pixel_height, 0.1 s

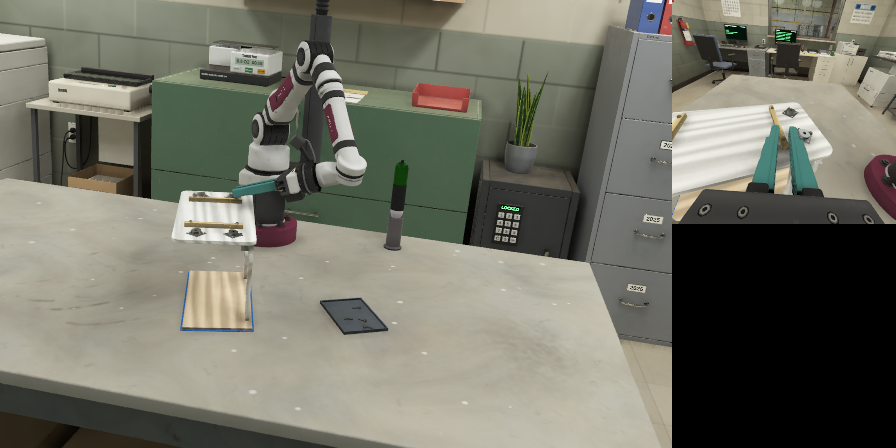R -164 451 1503, -93 32 17, 18 1 98, 13. Camera 669, 3 32 95, 100 -9 0

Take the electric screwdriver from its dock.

R243184234499500500500
